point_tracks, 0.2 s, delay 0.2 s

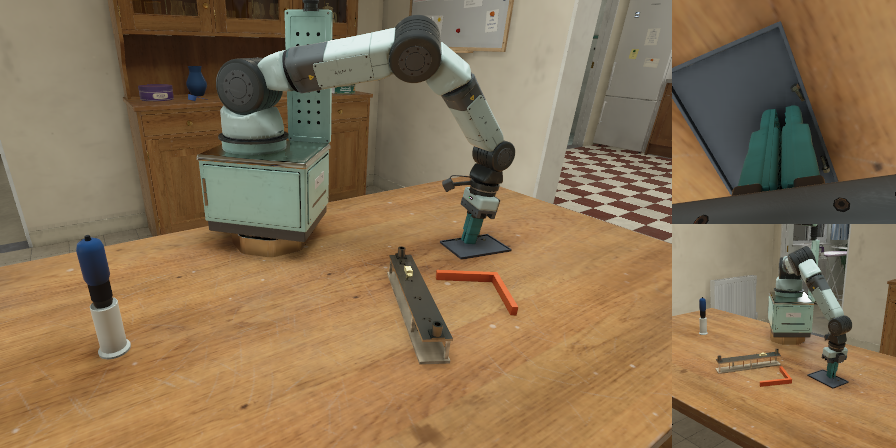R 344 36 1075, -14 92 38, -14 -40 91, 6. Camera 472, 2 -92 -40
0: (480.7, 193.0, 1.029)
1: (470.4, 239.0, 1.063)
2: (466.0, 234.7, 1.087)

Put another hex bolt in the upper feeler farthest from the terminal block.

0: (480.9, 189.5, 1.025)
1: (470.0, 235.3, 1.061)
2: (466.7, 232.1, 1.079)
